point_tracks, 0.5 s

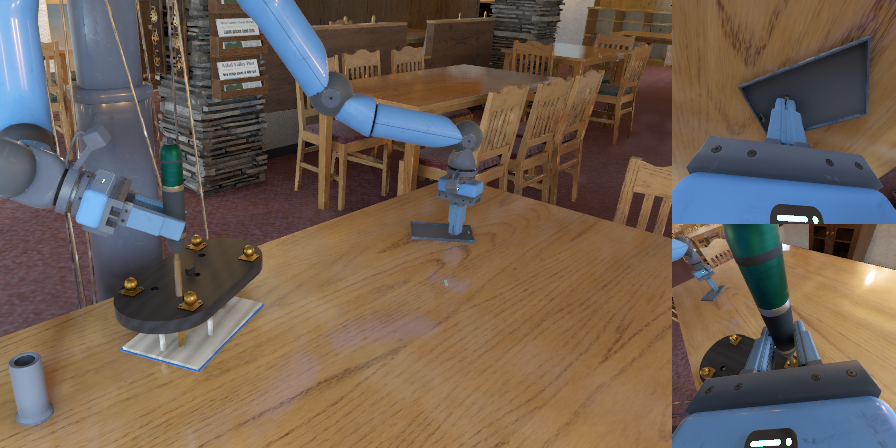R -227 -1 859, 89 32 32, 19 38 -91, 30. L 287 10 1461, -3 93 37, -81 -24 53, 2. Base. Camera 573, 3 -92 -38
0: (87.2, 193.7, 0.821)
1: (175.0, 215.8, 0.881)
2: (173.1, 229.1, 0.837)
10: (459.9, 179.6, 1.416)
11: (450.4, 226.2, 1.467)
12: (458.7, 228.4, 1.455)
base: (0.000, 0.000, 0.000)

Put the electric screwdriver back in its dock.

0: (32.1, 195.9, 0.786)
1: (126.0, 223.5, 0.830)
2: (123.7, 229.2, 0.812)
10: (459.8, 180.5, 1.417)
11: (450.6, 227.1, 1.467)
12: (458.3, 229.2, 1.457)
